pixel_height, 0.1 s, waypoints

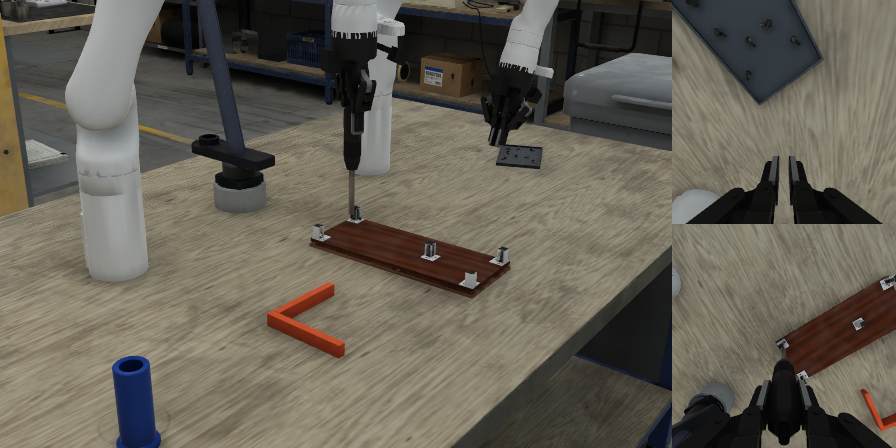R 33 364 1354, 1 100 0, 37 0 -93, 28. L 349 487 1675, -22 96 -20, 63 -2 -78, 10. Camera 571, 0 38 92, 100 -1 0

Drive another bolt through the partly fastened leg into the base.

R352115209500499501472 L508133075517456495500
